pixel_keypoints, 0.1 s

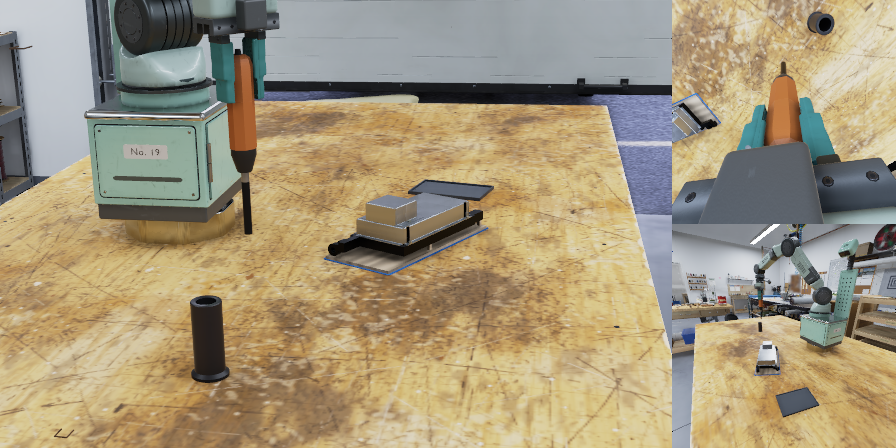R -119 -166 1309, 3 96 29, -79 20 -57, 32. Camera 570, -2 -95 -30

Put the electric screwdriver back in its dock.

R376164464390314458375318472
